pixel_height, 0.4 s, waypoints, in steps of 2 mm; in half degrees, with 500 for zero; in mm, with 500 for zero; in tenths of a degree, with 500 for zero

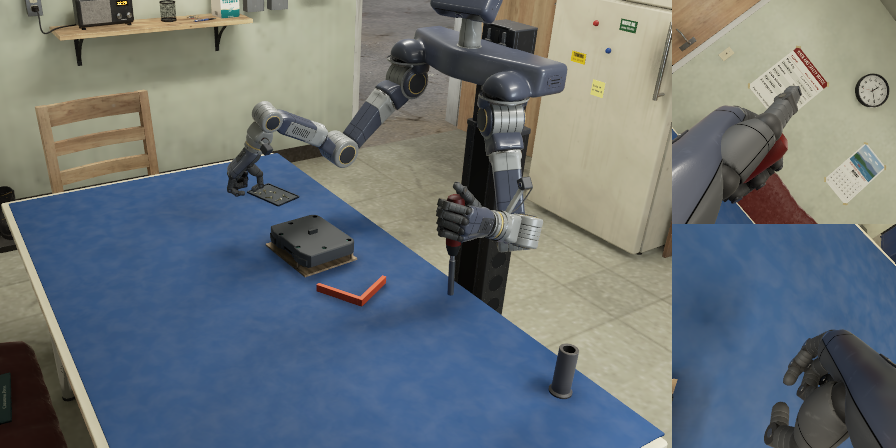R -229 841 1830, 23 96 17, -95 26 -19, 9, tips 18 30 106, 18 64 108, 7 43 74, -10 40 66, -21 39 59. L 208 610 1308, -93 -21 30, 24 26 94, 0, tips 68 -94 79, 22 -49 91, 5 -39 82, -11 -33 70, -28 -41 74. Base. Camera 1728, 1 45 89, 100 -2 0

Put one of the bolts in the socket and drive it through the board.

R254190435494480502495t500503499i500496499m500500496r500500496l500500497 L430200559500500499501t496499501i500502495m500500493r500499496l500500497 B500500500
